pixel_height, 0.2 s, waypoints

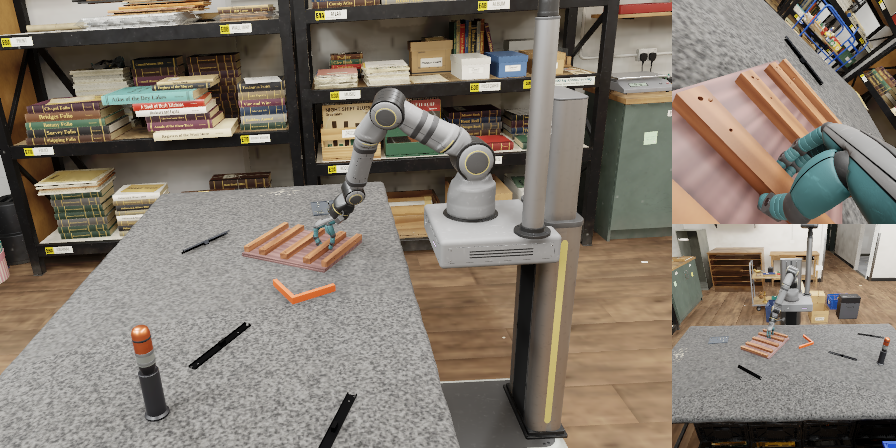R -77 720 1669, 0 100 0, -87 0 49, 23, tips 13 19 104, 17 54 106, 4 55 105. Base. Camera 743, -2 36 93, 100 6 0

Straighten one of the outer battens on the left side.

R324244024500500500516t500493500i500511499m500509500 B500500500
